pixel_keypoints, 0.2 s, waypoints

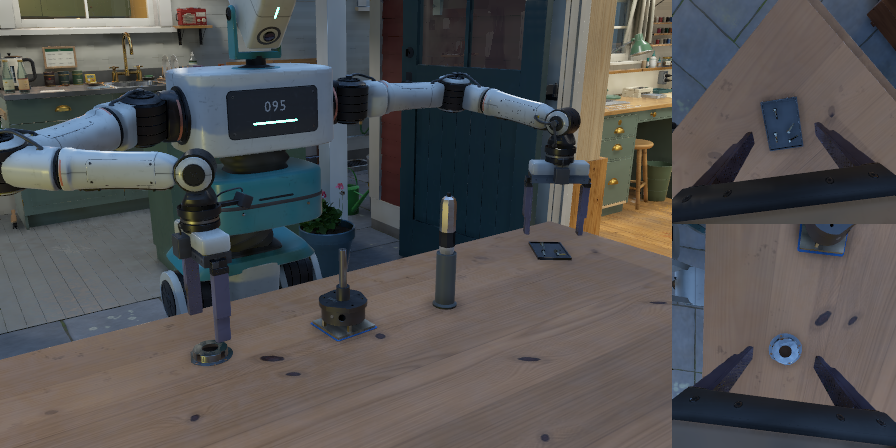R -216 162 1078, 1 95 30, 54 25 -80, 112. L 523 12 1536, 1 95 30, 99 2 -10, 112. Base. Camera 540, -1 -95 -30

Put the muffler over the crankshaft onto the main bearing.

R367548500364631490382664511 L719434499742507499686505500 B500500500
